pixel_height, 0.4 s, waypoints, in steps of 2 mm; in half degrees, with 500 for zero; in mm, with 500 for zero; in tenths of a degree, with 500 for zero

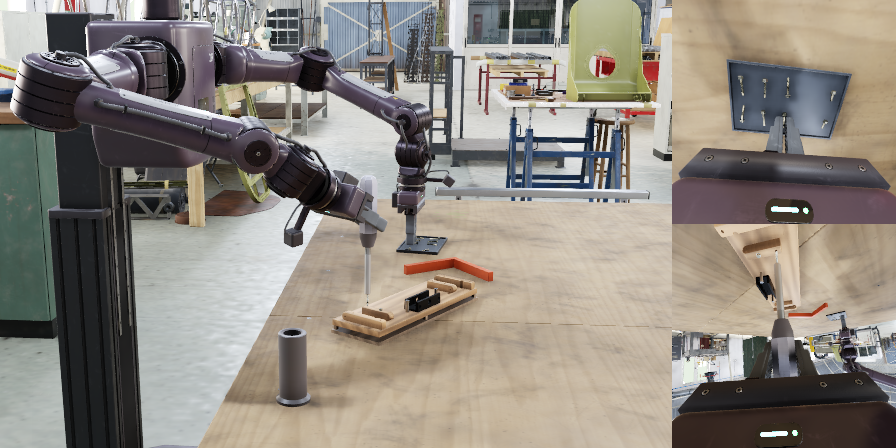R 58 318 1406, 62 52 60, -69 0 72, 29. L 176 490 1978, 0 100 0, -26 0 -97, 4. Base. Camera 1265, 0 22 97, 100 0 0

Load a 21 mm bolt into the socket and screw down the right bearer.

R370222472500500500471 L410239387500500500503 B500500500
